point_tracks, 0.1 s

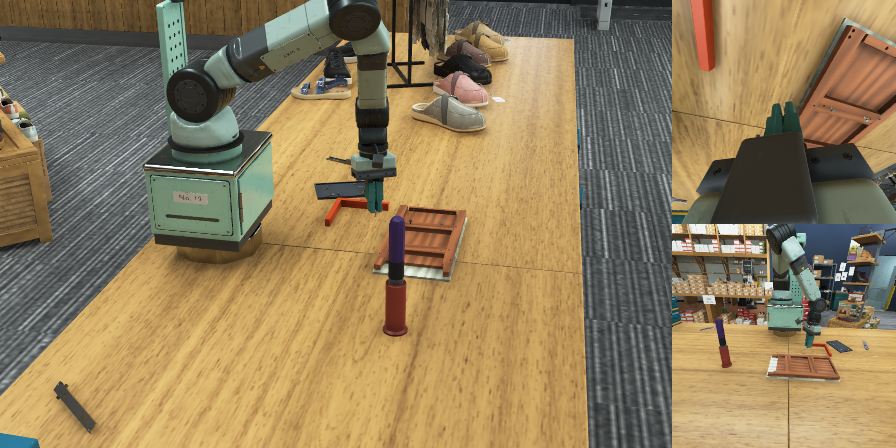R 90 -41 2045, 4 95 32, 96 -12 23, 6. Camera 901, -1 -90 -43
0: (372.3, 155.4, 2.006)
1: (368.3, 206.0, 2.042)
2: (379.0, 204.7, 2.048)

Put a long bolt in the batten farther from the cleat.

0: (382.9, 159.3, 1.990)
1: (378.8, 212.0, 2.007)
2: (389.0, 211.6, 2.008)
